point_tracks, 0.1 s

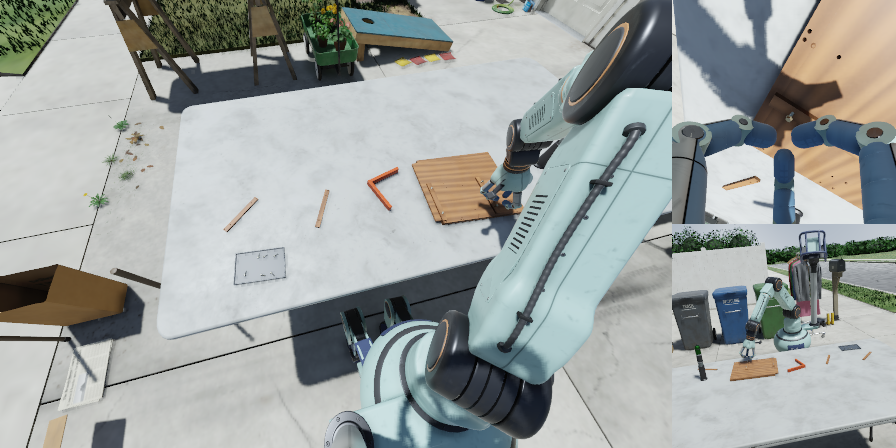R 529 -76 716, 32 53 79, -13 -80 59, 15, tips 0 -16 132, 13 8 132, -13 8 132. Base. Head -14 62. Camera 650, 0 -47 -88
0: (511.8, 172.8, 0.621)
1: (503.9, 203.3, 0.705)
2: (497.7, 195.3, 0.726)
3: (0.000, -0.016, 0.132)
4: (0.013, 0.008, 0.132)
5: (-0.013, 0.008, 0.132)
base: (0.000, 0.000, 0.000)
head: (-0.245, 1.081)

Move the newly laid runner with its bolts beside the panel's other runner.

0: (513.6, 171.0, 0.622)
1: (502.2, 202.7, 0.707)
2: (498.0, 192.6, 0.729)
3: (0.000, -0.019, 0.132)
4: (0.016, 0.010, 0.132)
5: (-0.017, 0.010, 0.132)
head: (-0.247, 1.079)
